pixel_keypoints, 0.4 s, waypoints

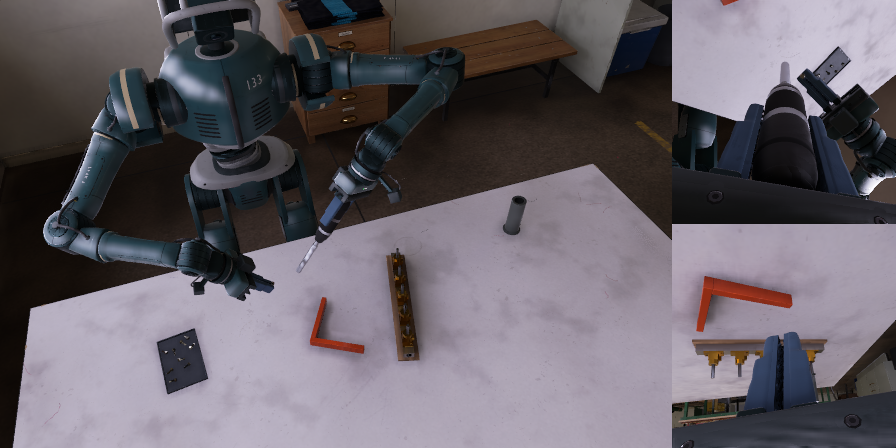R -161 145 1228, 63 36 69, -40 -61 68, 3. L -10 -13 1161, -51 73 45, -50 16 -85, 33. Base. Camera 1123, -5 -69 -72

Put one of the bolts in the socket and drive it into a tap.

R391568500432594502429587498 L509440497476502507481501482 B500500500
